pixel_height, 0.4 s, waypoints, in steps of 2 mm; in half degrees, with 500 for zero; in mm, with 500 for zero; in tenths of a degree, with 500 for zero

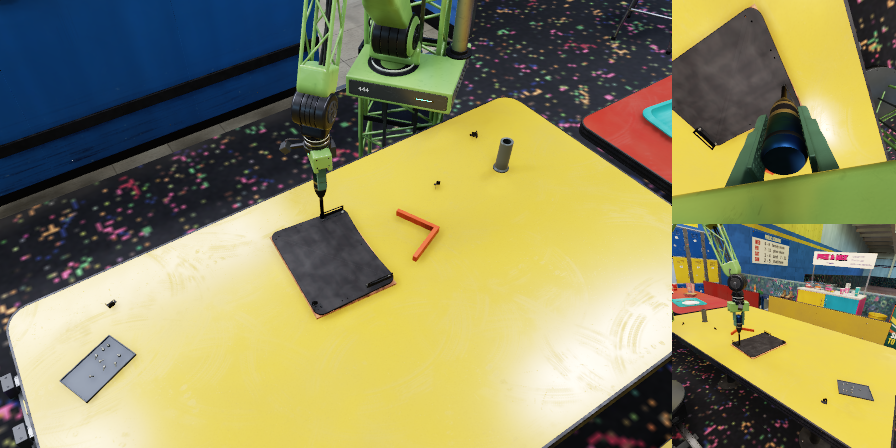R -73 1055 1121, 0 100 0, -26 0 97, 36. Base. Camera 1971, -2 73 68, 100 3 0

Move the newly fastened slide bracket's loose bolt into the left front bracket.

R319182459500535500490
